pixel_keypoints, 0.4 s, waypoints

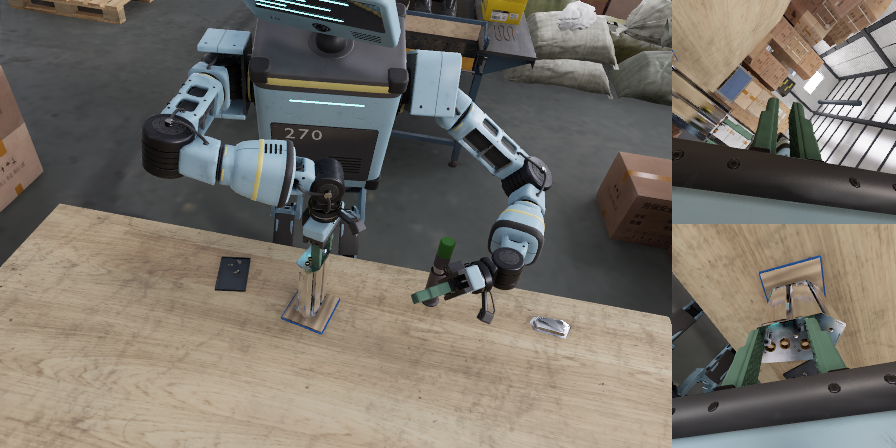R -32 65 1141, -7 72 69, -39 61 -69, 46. L 172 150 1038, -93 26 -25, 17 -29 -94, 13. Base. Camera 1007, 8 -74 -67

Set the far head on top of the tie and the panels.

R488486502490532500480556505 L632582500584605500579609500 B500500500
